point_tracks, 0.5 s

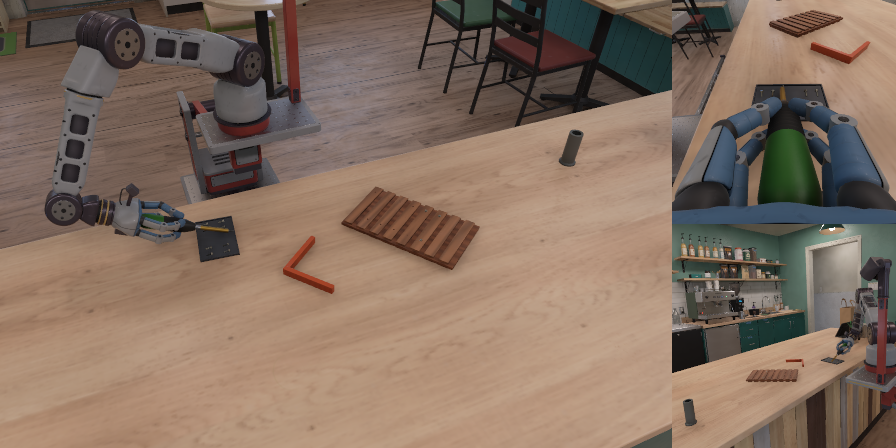R -390 2 1319, 86 17 48, 28 62 -73, 6, tips 21 -10 145, 18 13 146, -18 12 145, -18 -11 145. Base. Camera 928, 0 -75 -66
0: (124.7, 215.1, 1.262)
1: (175.6, 220.4, 1.329)
2: (176.4, 227.1, 1.309)
3: (0.021, -0.010, 0.145)
4: (0.018, 0.013, 0.146)
5: (-0.018, 0.012, 0.145)
6: (-0.018, -0.011, 0.145)
base: (0.000, 0.000, 0.000)

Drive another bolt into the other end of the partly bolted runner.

0: (124.6, 213.6, 1.259)
1: (175.6, 219.9, 1.324)
2: (176.2, 225.0, 1.310)
3: (0.018, 0.003, 0.138)
4: (0.019, -0.007, 0.137)
5: (-0.017, -0.007, 0.136)
6: (-0.017, 0.010, 0.135)
